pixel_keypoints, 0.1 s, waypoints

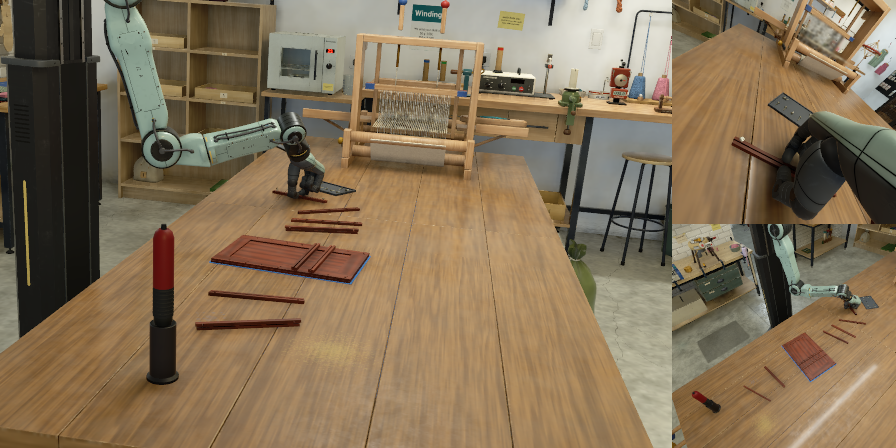R -108 -74 2275, -18 92 35, 56 -19 81, 0, tips 22 44 128, 25 70 131, 8 54 76, -14 52 68. Base. Camera 566, 7 -96 -28

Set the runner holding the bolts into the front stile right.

R469400499459459498465456501t501506498i501495497m500500500r500500500 B501500500
